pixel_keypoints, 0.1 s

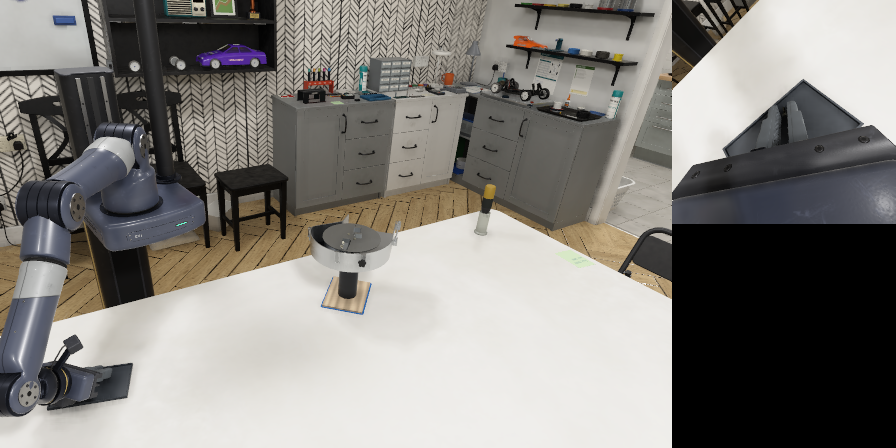R -505 319 969, 18 15 97, 96 16 -20, 12. Base. Camera 776, 5 -88 -46

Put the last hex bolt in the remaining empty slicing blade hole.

R223735500263718499271721501 B500500500
